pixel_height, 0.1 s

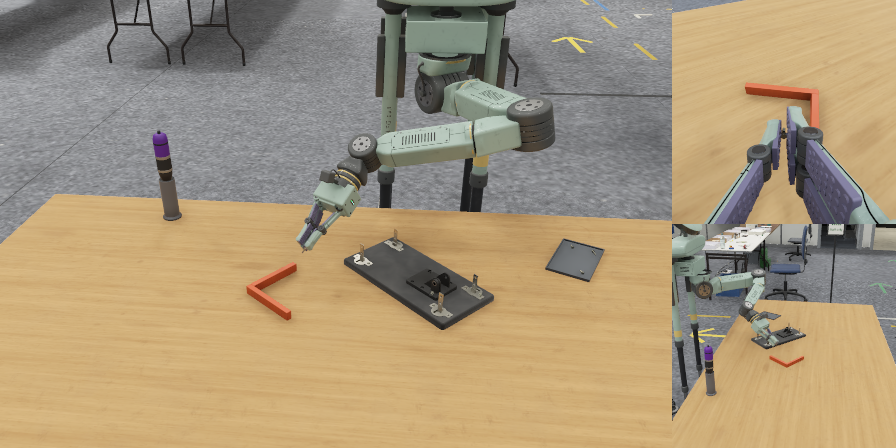R -67 698 1148, -52 54 -66, -79 -1 62, 5. Base. Camera 788, 0 50 87, 100 1 0

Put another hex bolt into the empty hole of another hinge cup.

R319237106525497491495 B500500500
